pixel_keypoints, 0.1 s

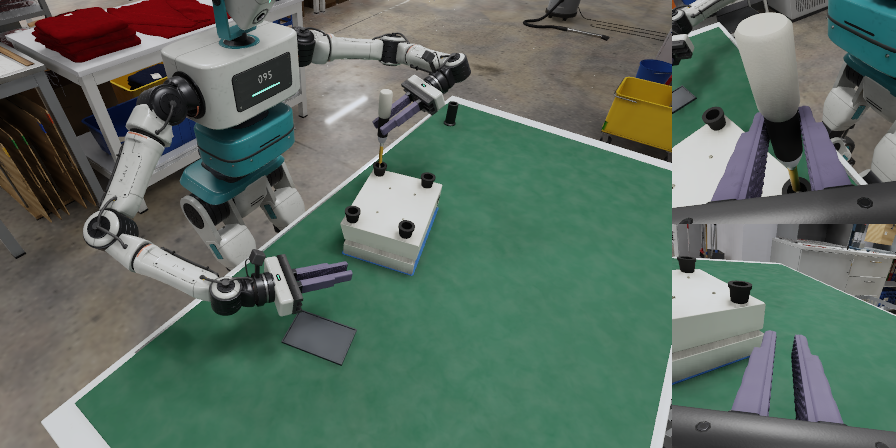R 18 106 918, 92 -15 36, 37 64 -68, 17. L 124 -268 1126, -80 60 3, -44 -61 65, 29. Base. Camera 840, 0 -73 -68

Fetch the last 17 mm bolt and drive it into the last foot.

R456585500 L579317506542355497546359514 B500500500
